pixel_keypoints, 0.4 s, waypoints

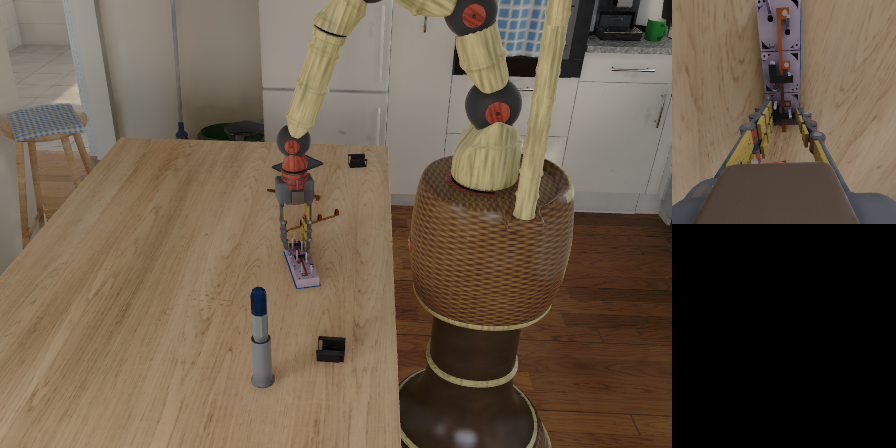R -105 42 1747, -1 87 49, -97 11 -22, 38. Base. Camera 944, 1 -87 -49

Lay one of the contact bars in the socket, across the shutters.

R459442490472503490447506489
